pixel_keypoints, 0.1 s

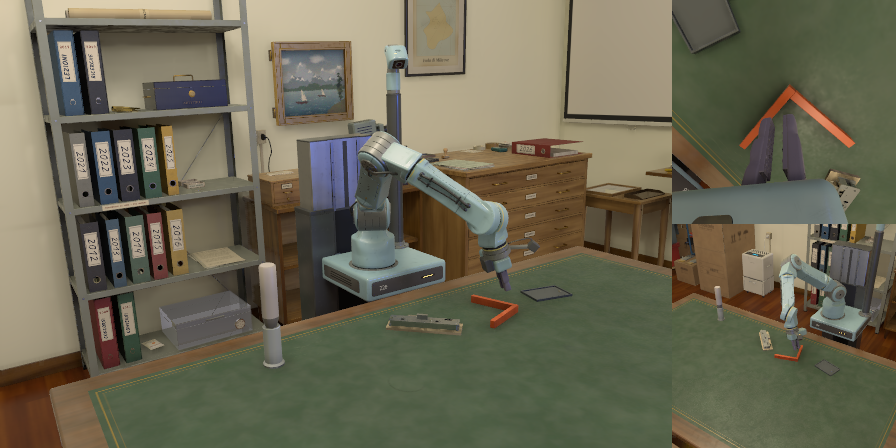R 439 158 1515, 33 89 30, 17 26 -95, 11. Base. Camera 608, -4 -97 -24

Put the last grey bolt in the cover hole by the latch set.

R666532510678583515685589516
